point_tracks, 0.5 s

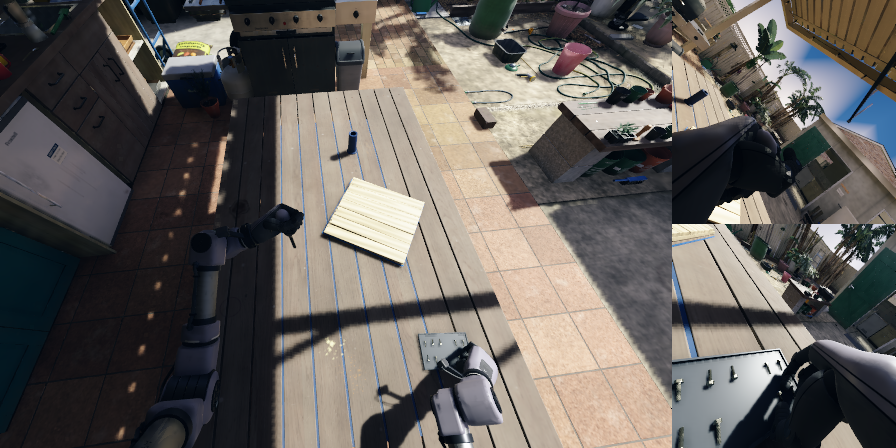R 370 402 712, 0 50 87, 77 -55 32, 5, tips 16 32 108, 22 61 109, 5 44 74, -11 40 66, -27 38 59. L -74 3 586, 93 24 -28, -34 85 -40, 0, tips 36 -61 104, 21 -36 71, 5 -35 70, -11 -31 64, -26 -32 58. Base. Head 0 60. Camera 1578, 0 -50 -87
0: (481.3, 358.5, 0.608)
1: (457.1, 361.9, 0.708)
2: (462.3, 355.6, 0.716)
3: (0.016, 0.032, 0.108)
4: (0.022, 0.061, 0.109)
5: (0.005, 0.044, 0.074)
6: (-0.011, 0.040, 0.066)
7: (-0.027, 0.038, 0.059)
10: (263.1, 213.2, 0.620)
11: (303.0, 227.9, 0.582)
12: (306.2, 220.9, 0.590)
13: (0.036, -0.061, 0.104)
14: (0.021, -0.036, 0.071)
15: (0.005, -0.035, 0.070)
16: (-0.011, -0.031, 0.064)
17: (-0.026, -0.032, 0.058)
base: (0.000, 0.000, 0.000)
head: (-0.002, 1.048)

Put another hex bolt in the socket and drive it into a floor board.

0: (480.8, 358.2, 0.609)
1: (457.3, 361.0, 0.710)
2: (461.4, 356.1, 0.717)
3: (0.016, 0.039, 0.105)
4: (0.021, 0.055, 0.107)
5: (0.005, 0.044, 0.071)
6: (-0.011, 0.040, 0.063)
7: (-0.027, 0.038, 0.057)
10: (262.9, 213.0, 0.619)
11: (302.9, 227.8, 0.582)
12: (306.1, 220.8, 0.590)
13: (0.035, -0.064, 0.103)
14: (0.021, -0.043, 0.056)
15: (0.006, -0.043, 0.058)
16: (-0.011, -0.044, 0.055)
17: (-0.027, -0.041, 0.048)
